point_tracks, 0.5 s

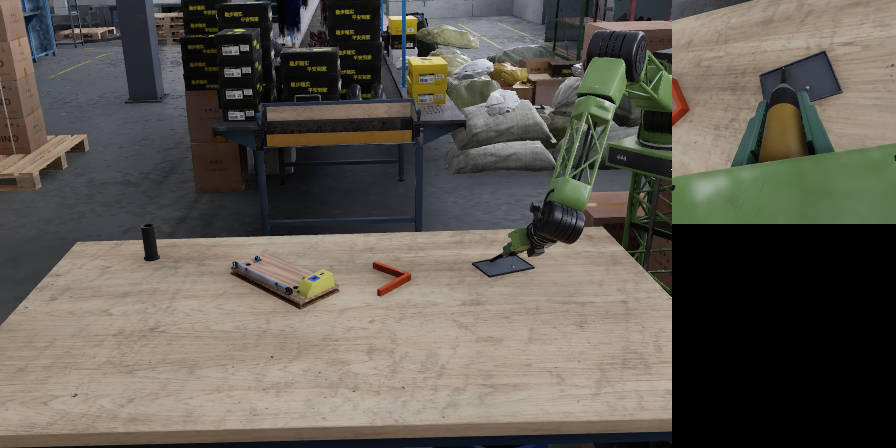R 481 72 1860, -24 31 92, 96 -8 27, 34. Base. Camera 845, -3 -93 -37
0: (533.3, 236.3, 1.750)
1: (502.4, 250.1, 1.853)
2: (519.8, 248.4, 1.868)
base: (0.000, 0.000, 0.000)

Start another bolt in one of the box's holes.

0: (536.3, 246.1, 1.747)
1: (505.8, 256.2, 1.853)
2: (519.3, 252.0, 1.867)
